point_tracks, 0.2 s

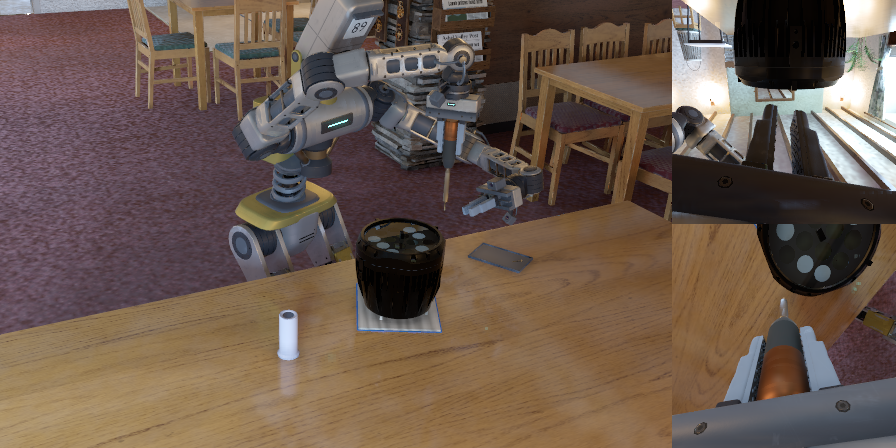R 254 -171 1738, -2 90 44, -94 -17 31, 31. L 330 -34 1905, -82 38 -43, 52 17 -83, 14. Base. Camera 991, 2 -90 -44
0: (453.3, 94.4, 1.685)
1: (460.0, 148.1, 1.730)
2: (437.8, 145.0, 1.746)
10: (505.1, 191.6, 1.957)
11: (474.4, 210.4, 1.890)
12: (465.0, 208.1, 1.919)
base: (0.000, 0.000, 0.000)

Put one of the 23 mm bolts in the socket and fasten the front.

0: (444.6, 97.0, 1.645)
1: (444.7, 151.1, 1.694)
2: (436.0, 149.6, 1.702)
10: (508.9, 190.5, 1.961)
11: (477.3, 211.7, 1.901)
12: (469.5, 212.2, 1.932)
